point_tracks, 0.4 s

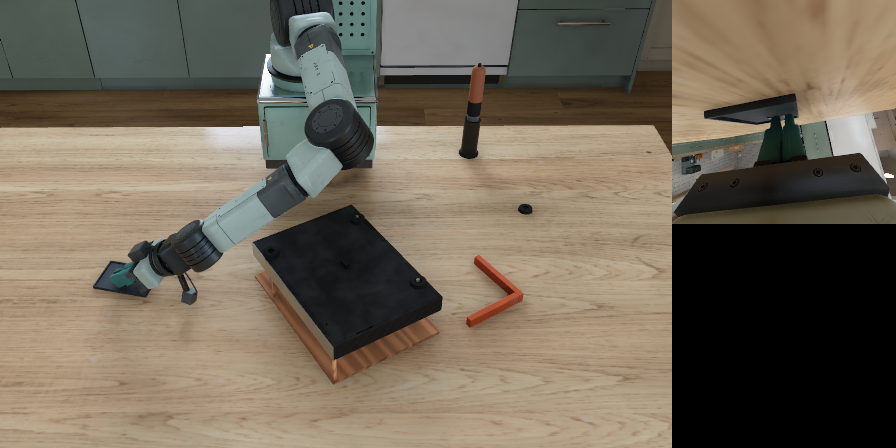R -427 106 1453, -79 29 54, -27 62 -74, 6. Camera 1033, -1 -77 -64
0: (159.7, 260.2, 1.388)
1: (122.9, 271.9, 1.463)
2: (116.5, 280.8, 1.443)

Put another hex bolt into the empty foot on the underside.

0: (164.7, 234.8, 1.357)
1: (126.6, 253.9, 1.427)
2: (122.3, 260.7, 1.412)
